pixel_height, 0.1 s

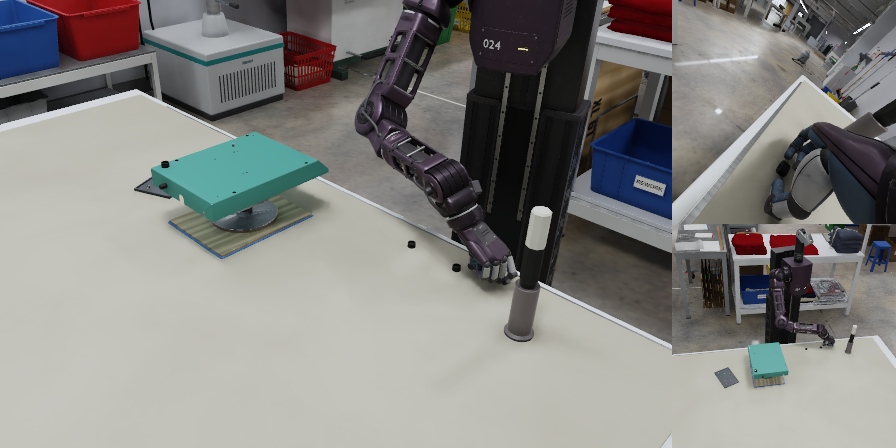R 285 704 983, 6 100 6, 70 0 -72, 16, tips 14 19 91, 14 60 92, 5 36 62, -9 34 55, -18 33 49. Base. Camera 705, 0 51 86, 100 -1 0

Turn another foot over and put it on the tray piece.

R490278000512500488499t500500500i500500500m500500500r500500500l500499501 B500500500
